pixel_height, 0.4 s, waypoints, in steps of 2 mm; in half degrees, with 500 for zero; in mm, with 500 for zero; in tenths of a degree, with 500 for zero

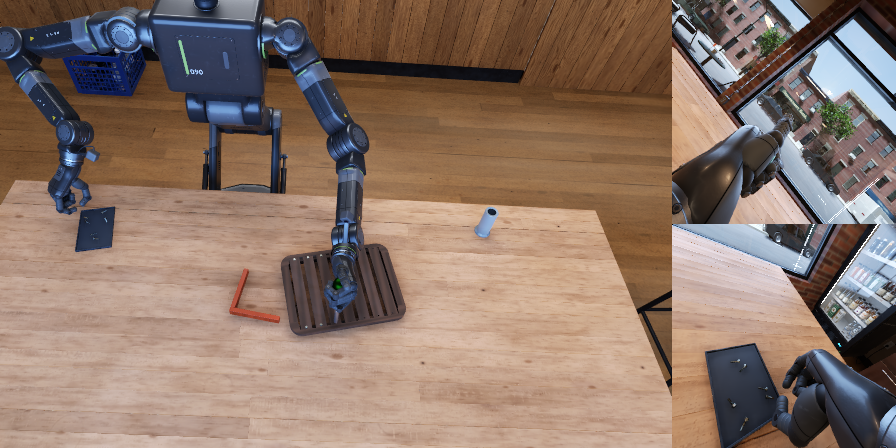R -686 1082 852, 17 98 -13, -61 0 -79, 3, tips 18 33 106, 18 60 108, 7 43 74, -10 40 66, -22 40 59. L 12 910 486, -73 -10 -68, -68 16 71, 0, tips 65 -95 79, 22 -36 71, 5 -33 68, -11 -28 62, -28 -39 73. Base. Camera 1881, 4 79 61, 100 -6 0

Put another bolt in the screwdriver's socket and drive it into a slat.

R079208399500500500501t500499500i500499500m500500500r500500500l500500500 L318300480500500500500t499499500i501498495m500496494r499497496l500500497 B500500499
